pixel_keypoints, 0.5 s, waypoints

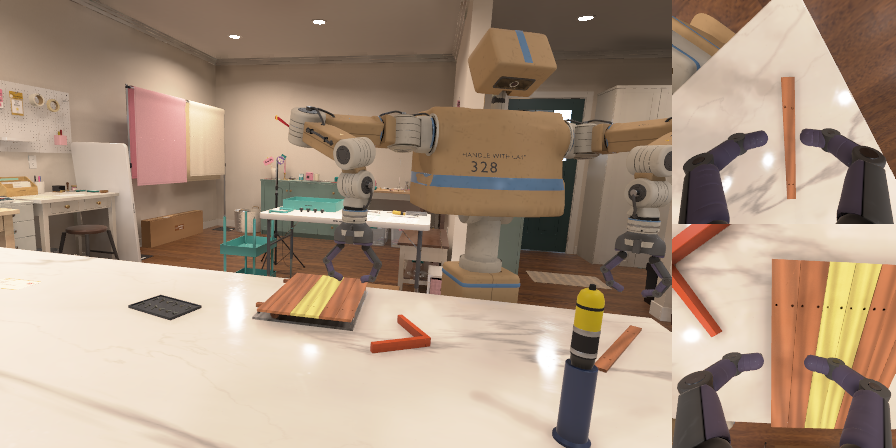R 37 140 972, -4 99 15, -98 -7 19, 42, tips 0 -29 130, 0 29 131. L 685 163 936, -4 99 16, 68 14 -72, 33, tips 0 25 130, 0 -25 131. Base. Camera 378, 4 -99 -16

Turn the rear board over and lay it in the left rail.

R517512500525587500503583499t500500500i500500500 L788595434792680437767669434t500500500i500500500 B500500500
